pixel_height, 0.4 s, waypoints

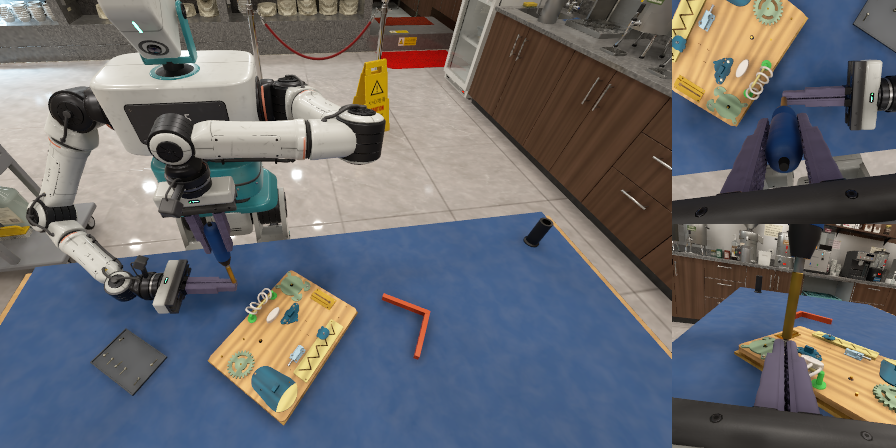R -251 681 409, 99 8 8, 8 0 -100, 2. L -241 515 407, 0 100 0, -99 0 -17, 32. Base. Camera 768, 2 73 68, 100 -2 0

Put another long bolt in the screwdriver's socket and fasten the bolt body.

R231284088500500500498 L218246245500500500490 B500500500
